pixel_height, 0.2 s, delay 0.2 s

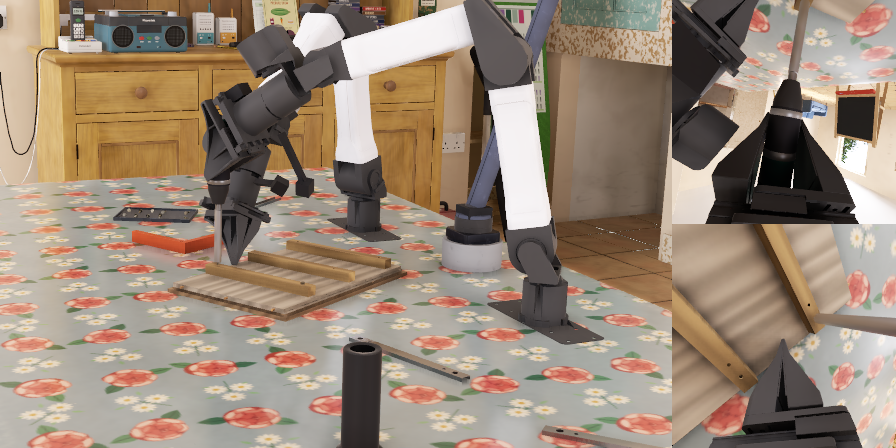R -148 443 1688, -25 87 -42, -73 -46 -50, 0. L -173 299 1644, -74 55 39, -47 0 -88, 34. Camera 473, 0 22 98, 100 -2 0

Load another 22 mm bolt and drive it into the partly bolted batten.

R235257030500500500501 L217172174500500500490
